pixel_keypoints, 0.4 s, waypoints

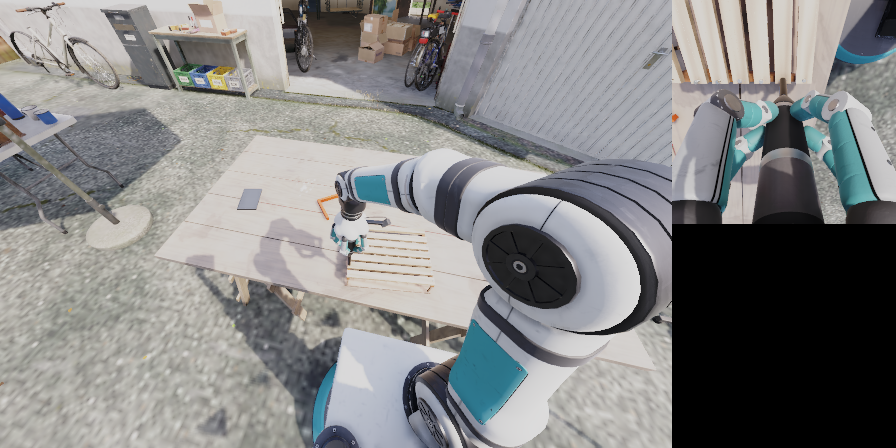R 45 66 725, 2 63 77, -86 40 -31, 28, tips 0 -22 145, 22 -7 145, 14 18 145, -13 17 144, -20 -7 144. Base. Head 13 51. Camera 1577, 0 -63 -78

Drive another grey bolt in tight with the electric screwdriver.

R514490492517524490509530496t503527482i461518467m478465466r521471473l530507479
